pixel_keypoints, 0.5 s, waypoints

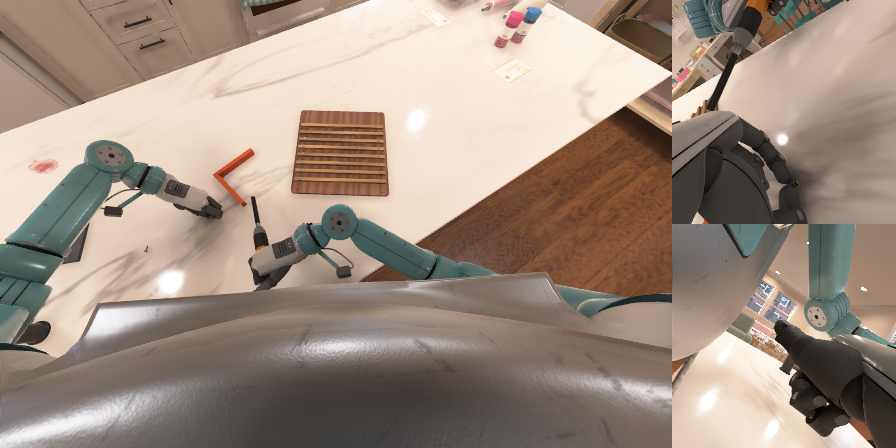R -162 128 480, -48 64 60, -80 -3 -60, 0, tips 65 95 79, 22 38 60, 5 36 57. L -333 -23 604, 7 38 92, -99 -9 11, 0, tips 18 -36 107, 20 -56 108, 7 -43 69. Base. Head -4 68. Camera 549, 0 -38 -93

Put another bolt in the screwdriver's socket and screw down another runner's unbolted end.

R442540497428586498419588498t499501500i500502500m500504499 L343446474t500500500i498497500m499499505 B500500500
